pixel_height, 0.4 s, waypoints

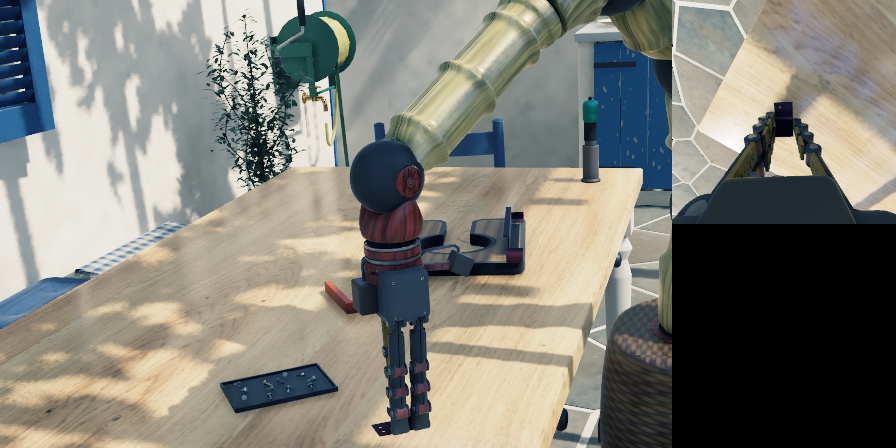R 39 519 1066, 1 100 0, -29 0 96, 29. Base. Camera 591, -2 26 96, 100 8 0

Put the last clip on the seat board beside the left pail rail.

R395327110500557500471 B500500500
